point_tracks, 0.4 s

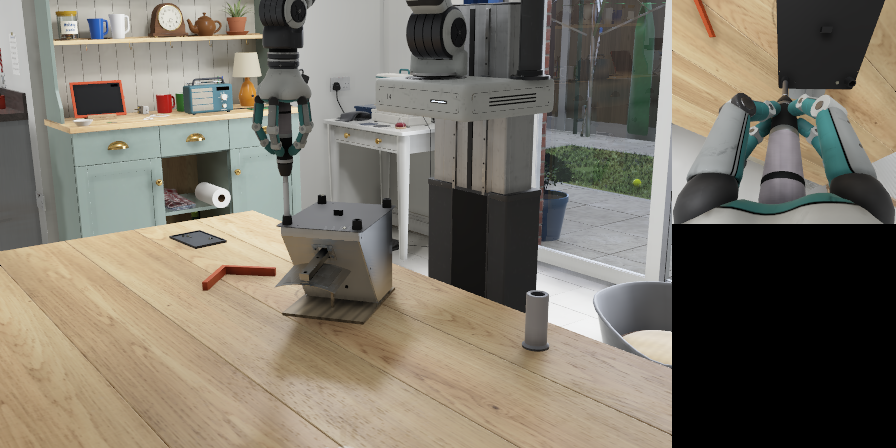R -99 -147 1532, -1 97 24, 28 23 -93, 26, tips 0 -20 146, 20 -6 146, 12 17 146, -12 17 146, -19 -6 146. Base. Camera 571, -2 -97 -24
0: (282.6, 82.5, 1.503)
1: (280.6, 144.4, 1.553)
2: (285.8, 147.8, 1.511)
3: (0.000, -0.020, 0.146)
4: (0.020, -0.006, 0.146)
5: (0.012, 0.017, 0.146)
6: (-0.012, 0.017, 0.146)
7: (-0.019, -0.006, 0.146)
base: (0.000, 0.000, 0.000)

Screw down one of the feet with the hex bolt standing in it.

0: (282.5, 82.5, 1.503)
1: (281.5, 144.9, 1.546)
2: (284.9, 147.2, 1.518)
3: (0.000, -0.008, 0.139)
4: (-0.005, 0.005, 0.129)
5: (-0.006, -0.009, 0.123)
6: (0.001, 0.001, 0.135)
7: (0.012, 0.006, 0.121)
